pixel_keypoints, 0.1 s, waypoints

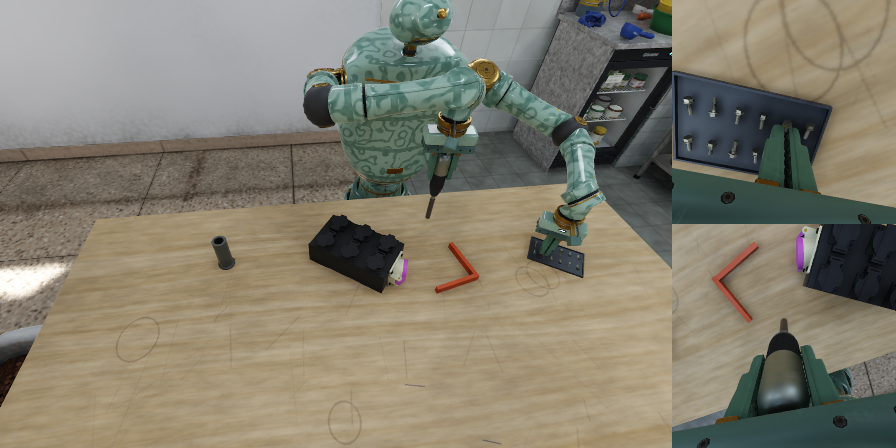R 253 -124 837, 0 70 72, -100 -4 3, 34. L 617 77 1007, -1 70 72, -88 -34 33, 3. Base. Camera 797, 1 -69 -72

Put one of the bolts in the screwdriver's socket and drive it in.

R614357498611423500593422499 L725483478699523482710530479 B500500500
